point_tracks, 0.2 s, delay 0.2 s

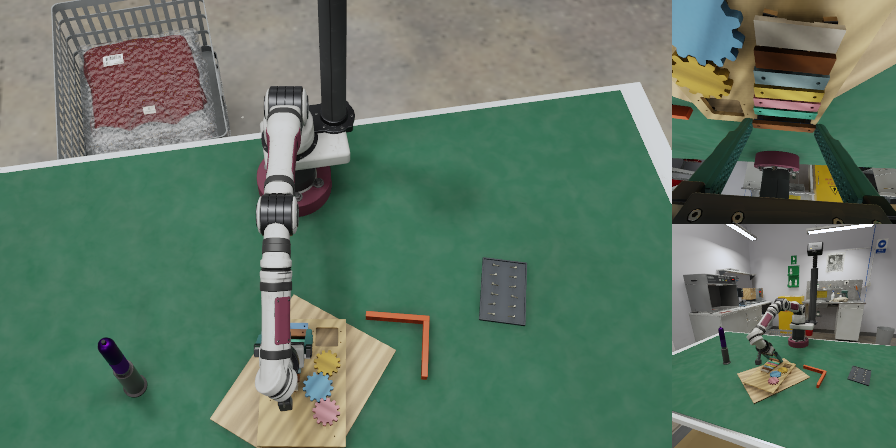R -99 222 1548, 1 -18 98, -100 0 1, 78. Camera 1504, -1 -50 -87
0: (280.9, 354.4, 1.430)
1: (310.0, 333.8, 1.548)
2: (261.4, 333.7, 1.549)

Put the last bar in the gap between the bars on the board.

0: (281.3, 355.4, 1.434)
1: (307.5, 334.5, 1.552)
2: (264.0, 334.8, 1.553)
